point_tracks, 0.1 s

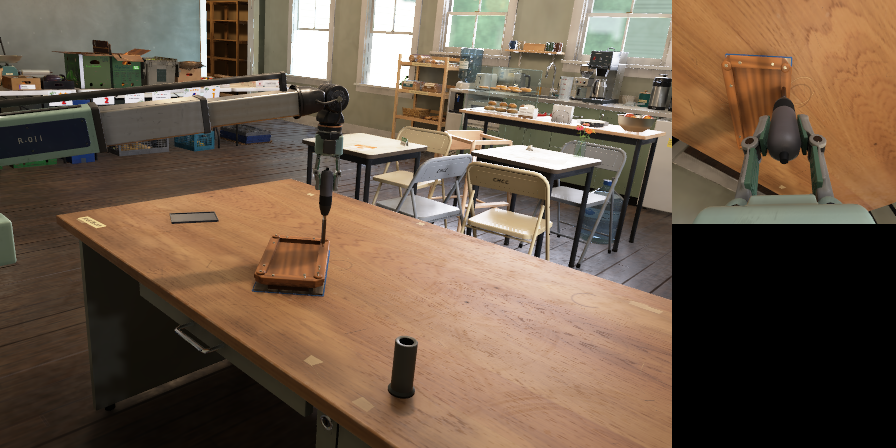R -25 -107 1502, -6 95 31, 100 4 6, 34. Base. Camera 578, 6 -95 -31
0: (328.2, 138.5, 1.465)
1: (315.5, 182.7, 1.500)
2: (335.7, 183.7, 1.503)
base: (0.000, 0.000, 0.000)

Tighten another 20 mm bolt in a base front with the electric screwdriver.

0: (328.9, 139.2, 1.464)
1: (318.0, 183.5, 1.500)
2: (334.5, 184.3, 1.502)
